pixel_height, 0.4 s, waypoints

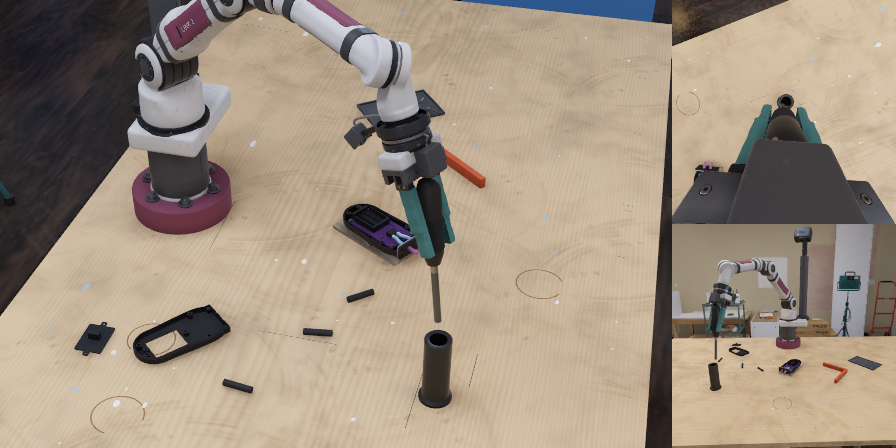R 122 897 1146, 28 92 -27, -68 -1 -74, 32. Camera 1160, -1 60 80, 100 1 0

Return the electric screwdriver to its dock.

R436254251500505499468
